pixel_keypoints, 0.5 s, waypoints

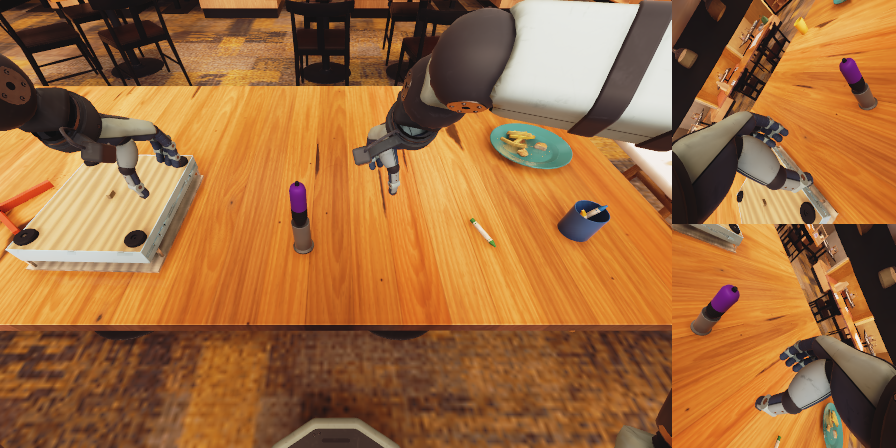R 78 -81 489, 10 66 75, -31 -69 65, 57, tips 13 4 105, 18 74 105, 3 75 105, -11 75 102. L -270 -74 448, 0 64 77, -26 74 -61, 58, tips 13 -4 105, 18 -74 105, 4 -75 105, -10 -75 102. Base. Head 0 50. Camera 557, 0 -64 -77

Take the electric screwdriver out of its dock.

R429331585459444567448406569t500500500i500500500m500500501r500500500 L275312500i500500500m500500500r500500500 B500500500
